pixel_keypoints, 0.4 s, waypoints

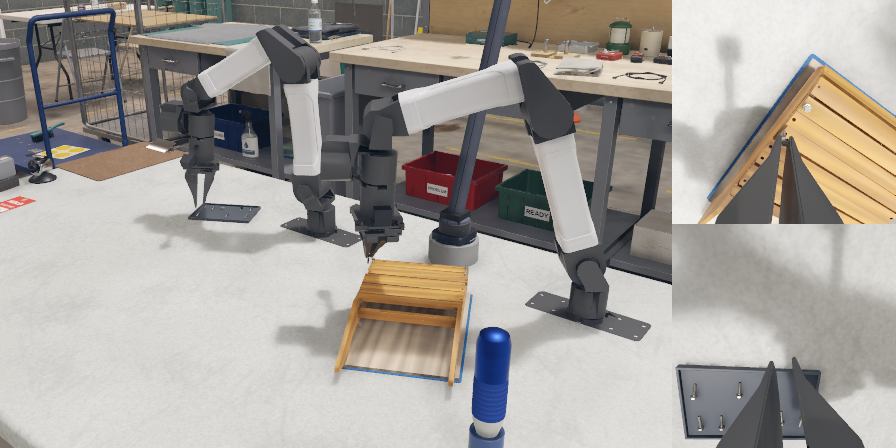R -308 -49 1601, -6 95 31, -99 -3 -10, 14. L 57 47 1241, -3 93 38, 99 -4 16, 6. Camera 618, -2 -92 -38

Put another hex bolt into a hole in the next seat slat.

R379389541387462544375460548 L537446505540542504528543505
